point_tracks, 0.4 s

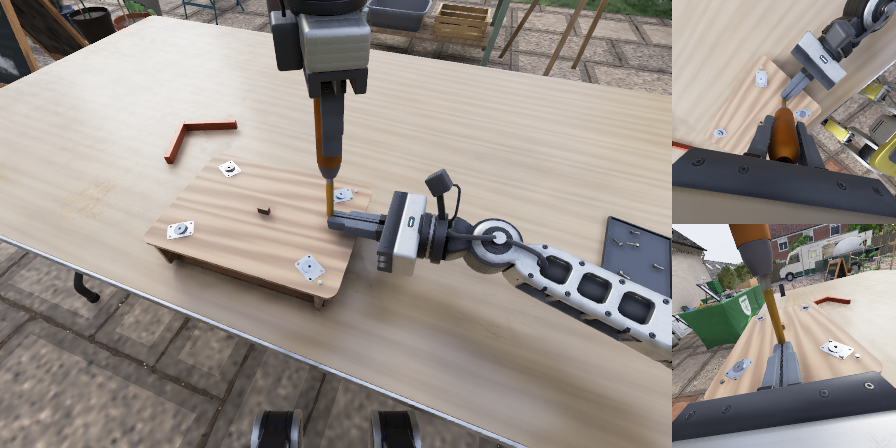R 2 -5 447, -94 -17 29, 31 -75 58, 1. L -8 -100 332, 0 61 79, 17 78 -61, 30. Base. Head 0 52. Camera 436, 0 -62 -79
0: (419.0, 233.9, 0.413)
1: (334.0, 224.9, 0.441)
2: (338.4, 214.2, 0.454)
10: (325.2, 2.5, 0.237)
11: (331.7, 146.7, 0.317)
12: (324.4, 119.4, 0.347)
base: (0.000, 0.000, 0.000)
head: (0.000, 0.907)

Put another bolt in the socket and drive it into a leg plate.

0: (418.8, 234.5, 0.413)
1: (333.9, 225.1, 0.441)
2: (338.1, 215.0, 0.453)
10: (325.5, 4.6, 0.238)
11: (329.8, 139.1, 0.327)
12: (326.9, 128.0, 0.339)
head: (-0.002, 0.907)
